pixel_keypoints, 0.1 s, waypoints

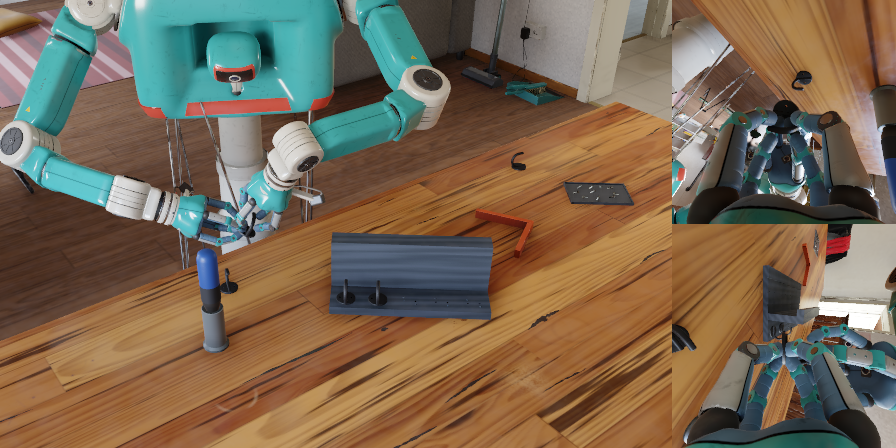R -186 9 1461, 90 27 33, 38 -16 -91, 2, tips 0 -8 122, 8 0 122, 0 7 122, -8 0 122. L -158 -11 1440, -44 55 71, 62 76 -21, 26, tips 0 19 123, 20 0 123, 0 -20 123, -19 0 123. Base. Camera 1702, 0 -84 -54

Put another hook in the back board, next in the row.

R343480500401507498403505502t499512493i482500488m498479485r520500487 L440433500422500500411480499t500494500i495500500m500505500r505500500 B499500500
